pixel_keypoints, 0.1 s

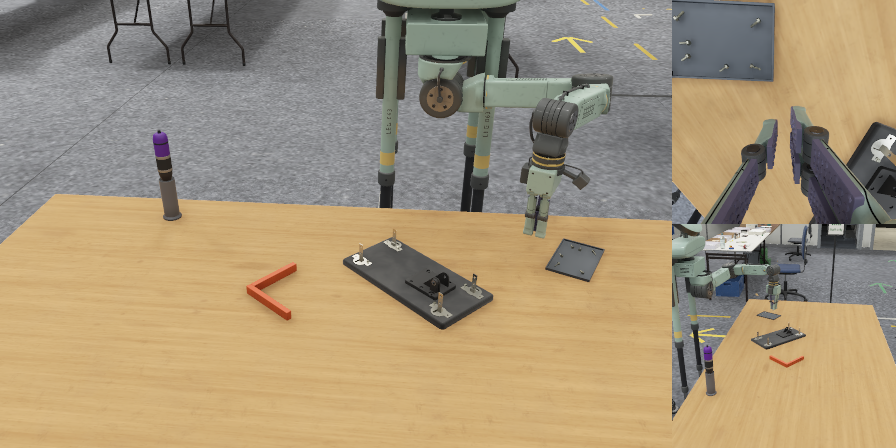R 432 5 1346, 1 87 50, -50 43 -75, 12. Base. Camera 788, -1 -87 -50

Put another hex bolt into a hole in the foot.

R716436509707504510707515508
